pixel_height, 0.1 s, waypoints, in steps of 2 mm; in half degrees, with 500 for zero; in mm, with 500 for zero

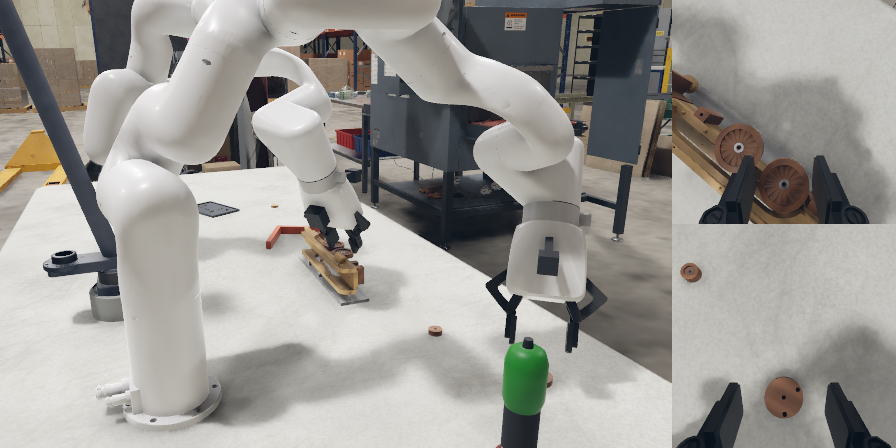R 274 368 693, -17 87 -47, -94 1 35, 65. L 10 343 1048, 26 87 43, 84 1 -54, 46. Camera 1201, 0 29 96, 100 1 0

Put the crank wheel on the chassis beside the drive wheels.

L342230436500501500500
